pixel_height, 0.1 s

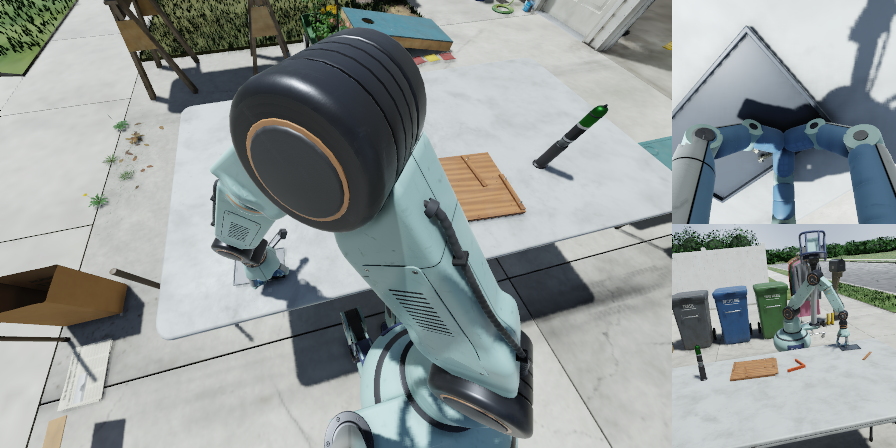R -189 646 180, 0 100 0, 45 0 -90, 1, tips 0 -8 132, 7 4 133, -8 4 133. Base. Head -14 62. Camera 650, 0 88 47, 100 0 0

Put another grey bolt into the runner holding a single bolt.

R270272003500500500499t500502499i495497496m505497496 B500500500 E499499
